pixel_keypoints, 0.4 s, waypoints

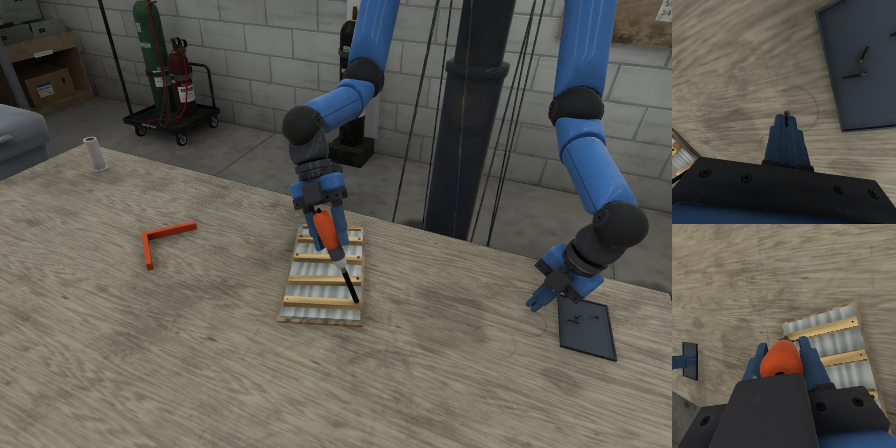R -9 33 821, 24 97 6, -93 21 30, 39. L 391 154 844, -29 68 67, 57 69 -45, 2. Base. Camera 665, 1 -82 -58

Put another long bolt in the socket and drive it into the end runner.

R470426509494513509484519496 L724551520679601527672594514 B500500500
